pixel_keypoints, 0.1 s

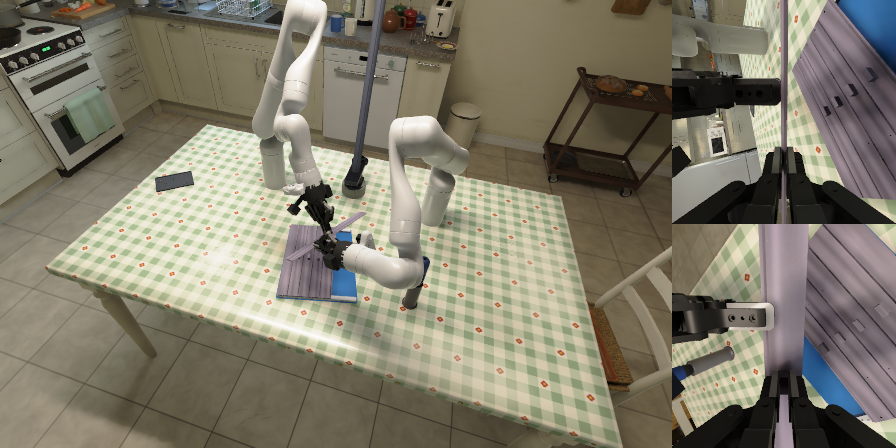R -32 8 1071, 30 88 37, -62 -11 78, 7. L -46 66 1026, -63 -15 76, 27 87 41, 3. Camera 1705, 4 -70 -71

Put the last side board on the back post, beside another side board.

R476449500490503503487502497 L510545499486540503481523497
